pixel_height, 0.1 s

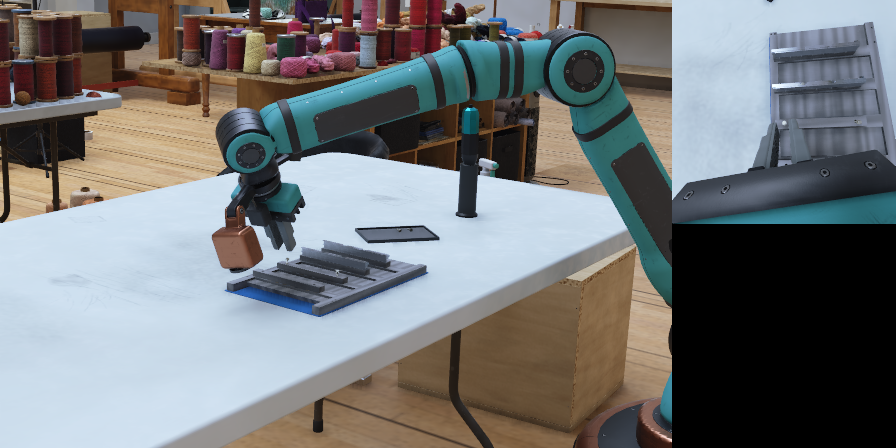R -78 506 1835, 26 86 44, 88 -3 -47, 15. Base. Camera 572, 1 25 97, 100 -2 0

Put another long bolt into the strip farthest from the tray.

R292232078492516506500 B500500500
